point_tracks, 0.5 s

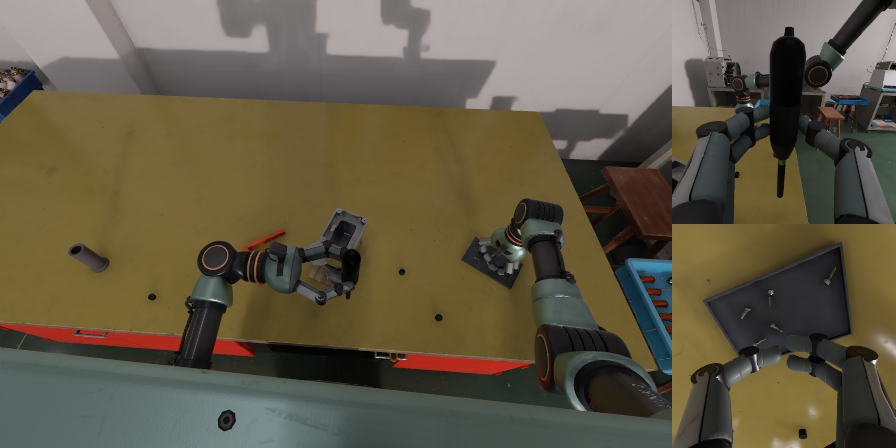R 433 110 843, -1 54 84, 57 69 -44, 4, tips 0 -11 130, 12 10 131, -12 10 131. L 20 91 547, 100 7 -7, -10 84 -53, 26, tips 0 22 145, 12 -21 146, -12 -21 146. Base. Camera 799, 0 -54 -84
0: (509.9, 241.3, 0.742)
1: (485.3, 258.9, 0.848)
2: (492.1, 265.4, 0.838)
3: (0.000, -0.011, 0.130)
4: (0.012, 0.010, 0.131)
5: (-0.012, 0.010, 0.131)
10: (281.3, 267.6, 0.555)
11: (344.8, 285.0, 0.534)
12: (346.8, 261.5, 0.559)
13: (0.000, 0.022, 0.145)
14: (0.012, -0.021, 0.146)
15: (-0.012, -0.021, 0.146)
base: (0.000, 0.000, 0.000)

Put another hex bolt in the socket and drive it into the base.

0: (505.2, 243.4, 0.768)
1: (481.9, 260.2, 0.874)
2: (488.6, 266.3, 0.864)
3: (0.000, -0.012, 0.130)
5: (-0.012, 0.009, 0.131)
10: (281.3, 267.5, 0.554)
11: (345.1, 281.0, 0.538)
12: (346.5, 265.0, 0.555)
13: (0.000, -0.002, 0.134)
14: (0.012, -0.003, 0.140)
15: (-0.012, -0.003, 0.140)
